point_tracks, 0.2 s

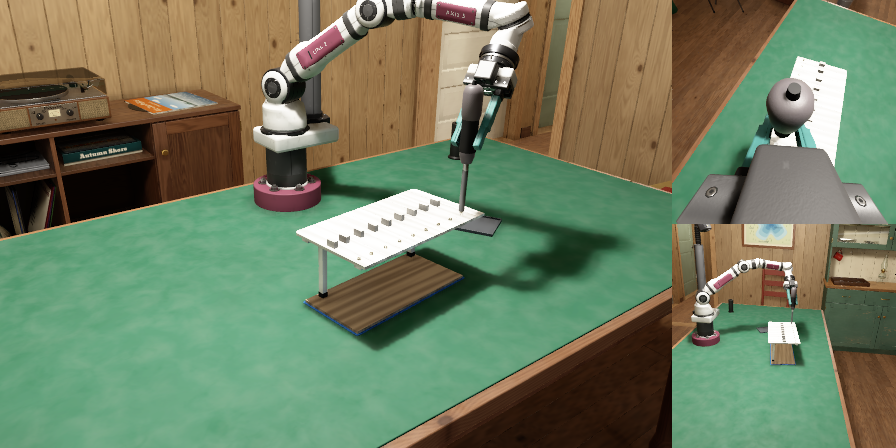R 228 -145 1035, -38 91 -17, -82 -24 52, 29. Camera 570, 0 -91 -41
0: (489.8, 79.1, 1.056)
1: (480.2, 141.7, 1.022)
2: (453.5, 136.9, 1.048)

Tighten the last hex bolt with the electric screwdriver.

0: (489.7, 78.0, 1.055)
1: (472.2, 139.4, 1.029)
2: (461.4, 137.5, 1.040)
